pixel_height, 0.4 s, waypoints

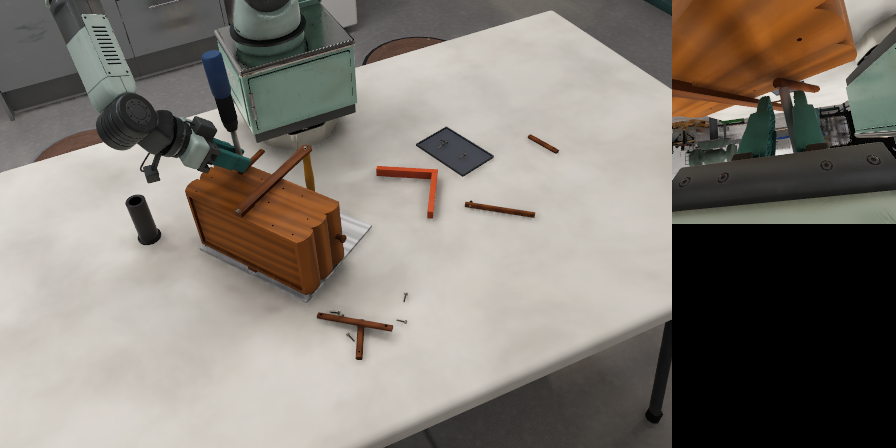R -237 732 917, 65 68 35, -47 0 88, 22. Camera 920, -5 70 71, 100 8 0

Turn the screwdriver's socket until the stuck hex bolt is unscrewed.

R237158188500550500499
